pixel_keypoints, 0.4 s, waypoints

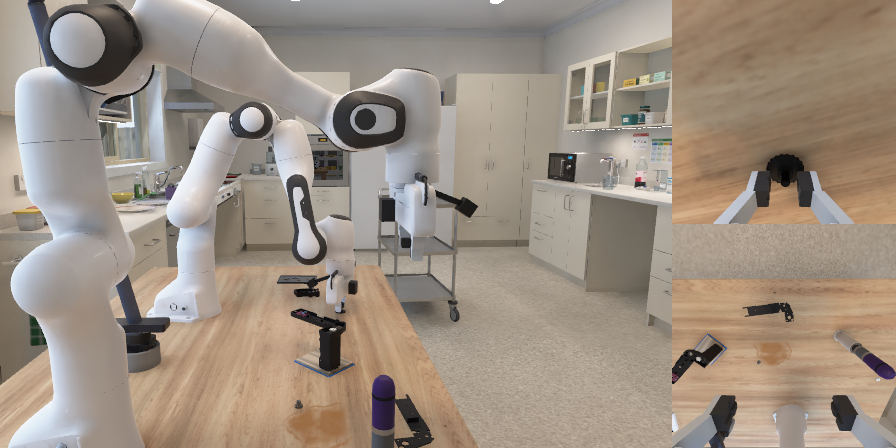R 126 38 815, 0 99 16, 5 16 -99, 80. L 13 257 1517, 0 99 16, 26 -16 95, 22. Camera 524, 0 -99 -16

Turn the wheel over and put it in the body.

L503565500504618496502622505
